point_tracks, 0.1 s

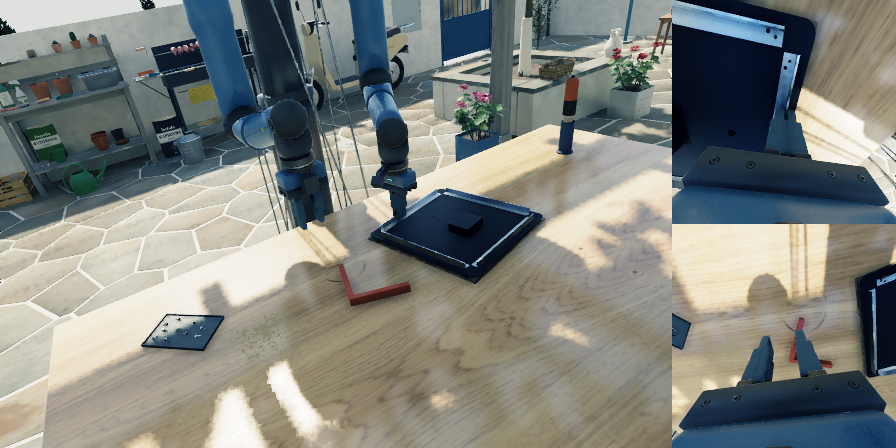R -55 -11 915, 16 85 50, 84 -38 38, 33. L 171 -32 1125, 16 85 50, -67 -28 69, 3. Base. Camera 1342, -16 -86 -49
0: (298.5, 167.6, 0.855)
1: (299.1, 222.6, 0.905)
2: (320.1, 213.5, 0.925)
10: (394.6, 170.4, 1.066)
11: (395.3, 210.1, 1.133)
12: (401.9, 212.3, 1.117)
base: (0.000, 0.000, 0.000)

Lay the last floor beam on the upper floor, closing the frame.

0: (298.5, 167.8, 0.855)
1: (299.1, 222.8, 0.904)
2: (320.1, 213.7, 0.925)
10: (394.5, 171.0, 1.066)
11: (393.7, 210.0, 1.138)
12: (403.7, 213.3, 1.114)
